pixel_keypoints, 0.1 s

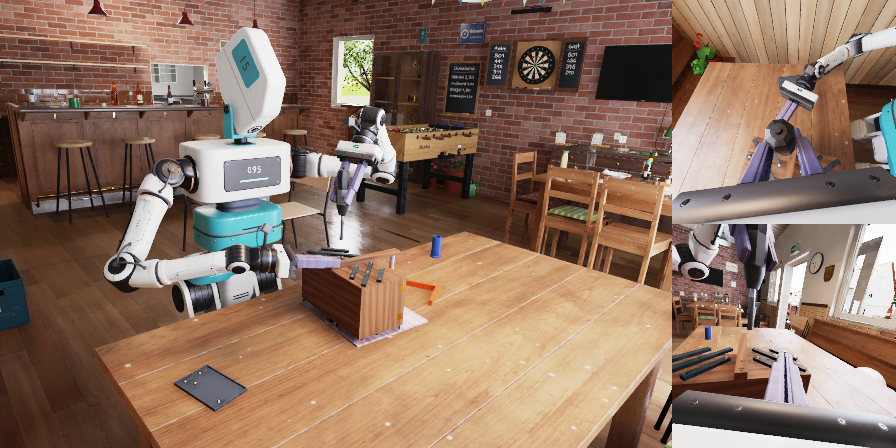R -3 104 1259, 95 6 29, 26 29 -92, 2. L 14 -70 1280, -35 91 -20, -82 -20 53, 34. Base. Camera 1457, 4 -95 -30

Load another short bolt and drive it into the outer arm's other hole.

R455553500497554497499557503 L518408470496465467509469470 B500500500
